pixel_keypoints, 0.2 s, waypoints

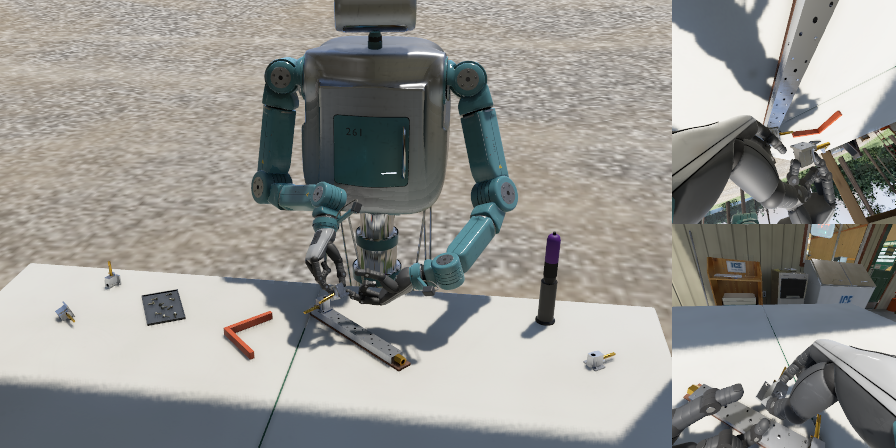R -2 145 1891, 43 90 1, -73 36 -58, 13, tips 16 28 124, 15 67 125, 7 45 63. L 46 141 1899, -95 -27 -16, 31 -70 -65, 35, tips 15 -12 124, 16 -81 125, 6 -44 74. Base. Camera 1841, -2 -90 -43

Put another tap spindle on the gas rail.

R496530486510598497504603501t501511497i502488497m500500500 L576607492531574501525600494t500500500i500499500m500500500 B500500500
